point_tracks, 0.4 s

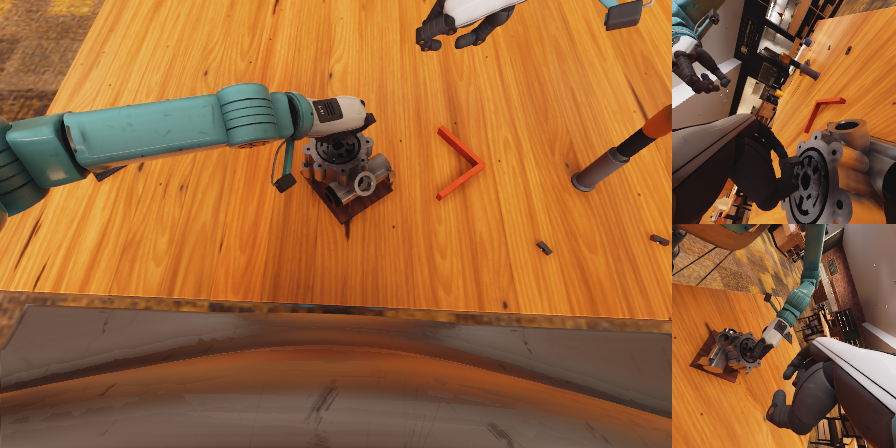R 151 -246 445, -10 5 99, -98 16 -11, 10, tips 17 30 107, 18 64 108, 7 44 74. L 24 -164 575, 18 -3 98, -91 38 17, 1, tips 18 -35 106, 19 -55 108, 7 -45 63. Base. Head 3 66. Camera 593, 0 -40 -92
0: (495.2, -24.1, 0.326)
1: (453.6, 45.1, 0.447)
2: (433.6, 47.2, 0.443)
3: (0.017, 0.030, 0.107)
4: (0.018, 0.064, 0.108)
5: (0.007, 0.044, 0.074)
10: (337.3, 110.5, 0.457)
11: (343.4, 134.4, 0.577)
12: (353.9, 129.5, 0.573)
13: (0.018, -0.035, 0.106)
14: (0.019, -0.055, 0.108)
15: (0.007, -0.045, 0.063)
base: (0.000, 0.000, 0.000)
head: (0.044, 1.159)

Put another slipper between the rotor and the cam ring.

0: (495.1, -24.2, 0.326)
1: (453.6, 45.0, 0.447)
2: (433.6, 47.2, 0.443)
5: (0.006, 0.044, 0.074)
10: (336.9, 112.7, 0.462)
11: (342.8, 135.3, 0.582)
12: (353.1, 130.7, 0.579)
13: (0.018, -0.038, 0.105)
14: (0.020, -0.051, 0.105)
